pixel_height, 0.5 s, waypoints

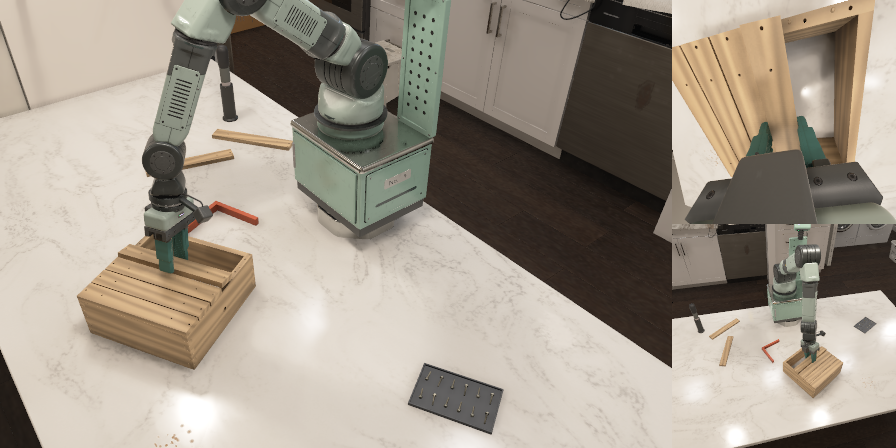R -320 797 893, -6 98 -16, 37 17 91, 37. Camera 913, 0 62 78, 100 0 0

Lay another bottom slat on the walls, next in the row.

R173260111500500500490
